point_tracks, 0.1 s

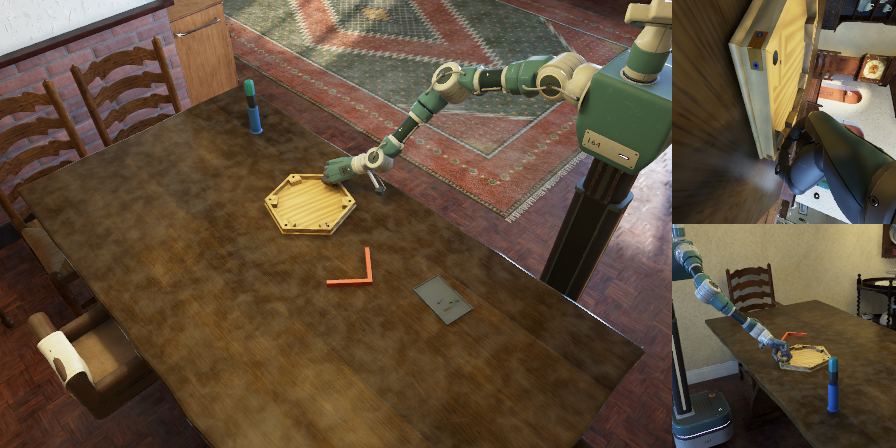R -21 -173 1844, -37 -13 92, -87 39 -30, 0, tips 18 40 105, 19 54 107, 6 45 63, -11 43 56, -22 42 51. Base. Camera 2011, -2 -69 -72
0: (342.2, 174.5, 1.734)
1: (331.4, 172.1, 1.847)
2: (326.4, 174.1, 1.841)
3: (0.018, 0.040, 0.105)
4: (0.019, 0.054, 0.107)
5: (0.006, 0.045, 0.063)
6: (-0.011, 0.043, 0.056)
7: (-0.022, 0.042, 0.051)
base: (0.000, 0.000, 0.000)

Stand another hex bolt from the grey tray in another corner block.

3: (0.018, 0.038, 0.105)
4: (0.019, 0.056, 0.107)
5: (0.006, 0.044, 0.063)
7: (-0.021, 0.041, 0.052)
